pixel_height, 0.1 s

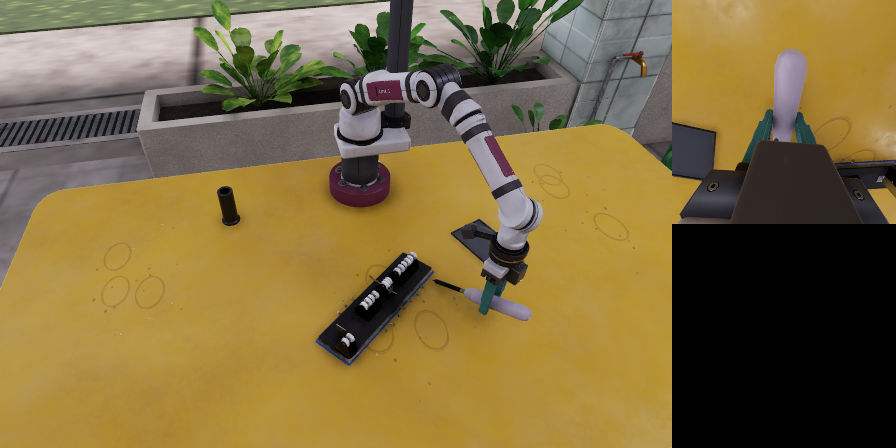R 300 808 625, -3 100 -2, -73 -4 -68, 30. Camera 860, -2 68 73, 100 2 0

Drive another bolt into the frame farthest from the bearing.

R489300060500500500470
